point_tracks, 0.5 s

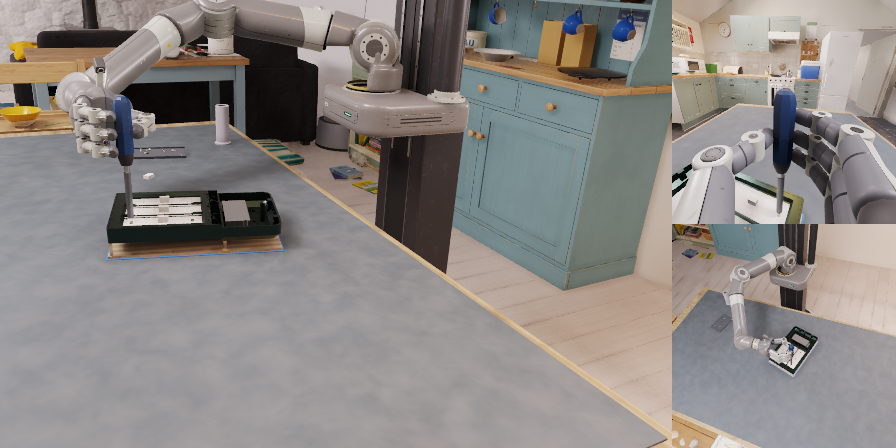R -369 -158 1076, 54 37 -76, -84 17 -52, 21, tips 0 -24 175, 30 20 178, 0 20 178, -30 20 178. Base. Camera 490, 5 -93 -37
0: (102.4, 114.7, 1.167)
1: (132.6, 129.9, 1.087)
2: (108.4, 132.2, 1.065)
3: (0.000, -0.024, 0.175)
4: (0.030, 0.020, 0.178)
5: (0.000, 0.020, 0.178)
6: (-0.030, 0.020, 0.178)
base: (0.000, 0.000, 0.000)

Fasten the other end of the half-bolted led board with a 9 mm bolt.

0: (102.3, 107.6, 1.163)
1: (128.2, 122.8, 1.079)
2: (112.8, 124.1, 1.066)
3: (0.000, -0.007, 0.169)
4: (0.030, 0.009, 0.174)
5: (0.000, 0.010, 0.174)
6: (-0.030, 0.009, 0.174)
